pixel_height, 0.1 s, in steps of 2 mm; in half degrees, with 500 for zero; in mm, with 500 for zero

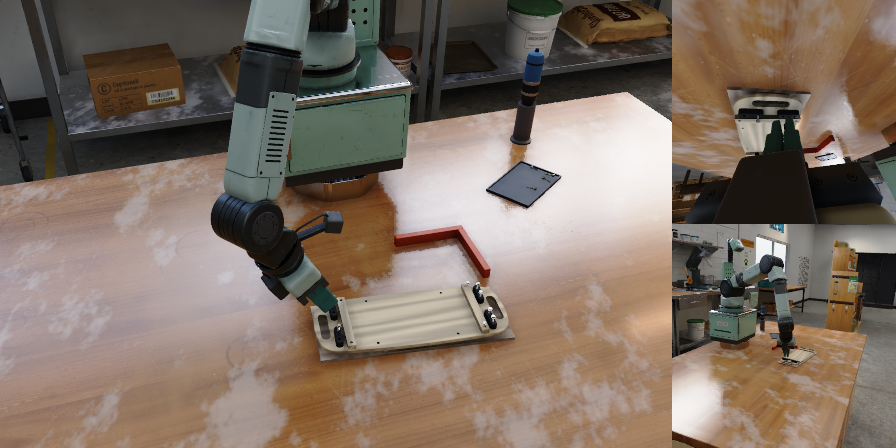R -16 720 783, 44 86 26, -49 -1 87, 6. Camera 1541, 0 59 81, 100 0 0

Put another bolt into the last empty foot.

R324300408500501500498
